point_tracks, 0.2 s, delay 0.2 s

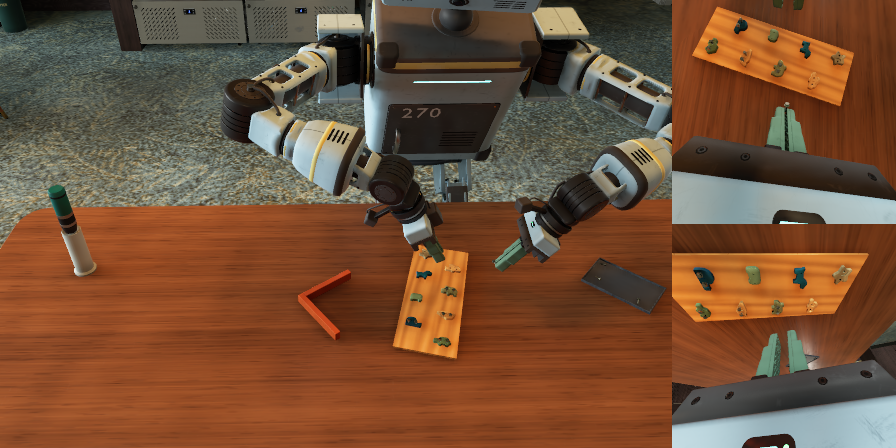R 206 58 1171, 50 67 55, 0 -64 77, 12. L 345 82 1199, -59 64 50, 11 -55 83, 2. Base. Camera 893, 0 -78 -63
0: (411.4, 211.5, 1.105)
1: (437.7, 257.1, 1.159)
2: (435.6, 246.4, 1.183)
10: (545.7, 225.7, 1.139)
11: (500.5, 259.1, 1.208)
12: (501.9, 265.5, 1.190)
base: (0.000, 0.000, 0.000)

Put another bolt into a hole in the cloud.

0: (420.6, 214.2, 1.110)
1: (449.4, 258.2, 1.162)
2: (446.7, 247.6, 1.187)
10: (523.1, 228.6, 1.137)
11: (475.5, 259.9, 1.200)
12: (477.6, 266.4, 1.185)
